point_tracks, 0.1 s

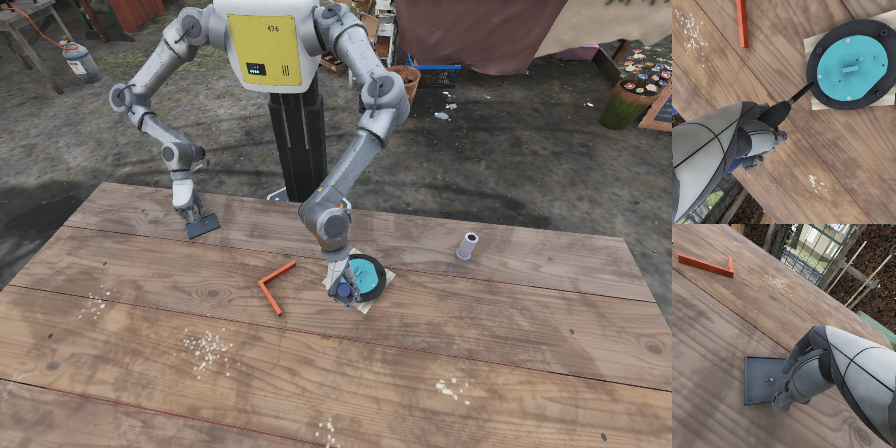R -492 -24 1113, 15 64 75, -4 76 -64, 3, tips 17 37 122, 19 65 124, 7 47 80, -11 44 71. L 78 181 754, 78 61 17, 60 -63 -49, 0, tips 25 -81 122, 25 -82 99, 6 -51 83, -12 -38 77. Base. Camera 870, -2 -63 -78
0: (182.2, 192.9, 1.022)
1: (200.4, 214.2, 1.120)
2: (198.4, 218.9, 1.105)
3: (0.017, 0.037, 0.122)
4: (0.019, 0.065, 0.124)
5: (0.007, 0.047, 0.080)
6: (-0.011, 0.044, 0.071)
10: (328.6, 268.1, 0.734)
11: (369.4, 294.4, 0.749)
12: (364.1, 298.6, 0.758)
13: (0.025, -0.081, 0.122)
14: (0.025, -0.082, 0.099)
15: (0.006, -0.051, 0.083)
16: (-0.012, -0.038, 0.077)
base: (0.000, 0.000, 0.000)

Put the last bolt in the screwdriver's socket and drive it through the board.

0: (181.9, 192.2, 1.026)
1: (201.4, 213.9, 1.121)
2: (198.4, 218.6, 1.107)
3: (0.018, 0.037, 0.122)
5: (0.006, 0.047, 0.080)
10: (328.6, 267.7, 0.733)
11: (369.3, 294.2, 0.748)
12: (364.0, 298.4, 0.758)
13: (0.028, -0.096, 0.109)
14: (0.025, -0.077, 0.096)
15: (0.005, -0.050, 0.079)
16: (-0.012, -0.040, 0.070)
